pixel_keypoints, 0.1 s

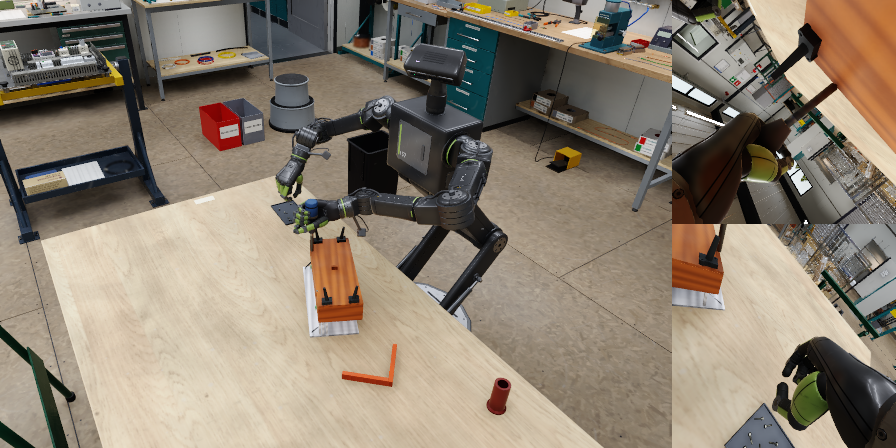R -155 -86 1856, -2 82 57, -61 44 -66, 1, tips 18 35 106, 19 59 108, 7 43 74, -10 40 66, -21 39 60. L -111 18 1532, -67 50 -55, 72 25 -64, 0, tips 16 -43 124, 17 -53 123, 6 -42 79, -10 -38 76, -23 -37 74. Base. Camera 1103, 2 -83 -56

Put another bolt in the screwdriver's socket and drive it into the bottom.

R455418500459459502453465498t500500500m500500500r500501499l500500500 L489480502464510501459509501t501487495i502512495m500499495r500498490l502498486 B500500500
